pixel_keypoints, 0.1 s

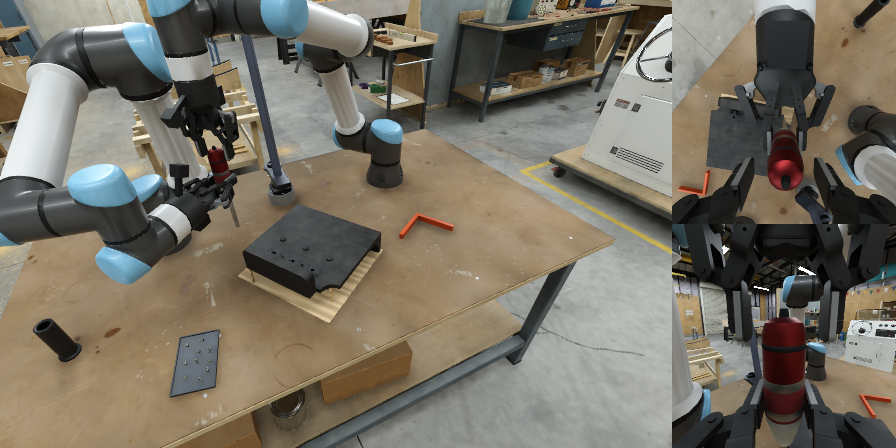R -262 -99 761, 36 -60 71, 93 19 -31, 37. L -261 -161 720, 4 78 62, -93 -19 31, 62. Camera 724, -5 -78 -63

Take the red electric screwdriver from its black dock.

R350479500377431498394436502 L364316519366395516396402516
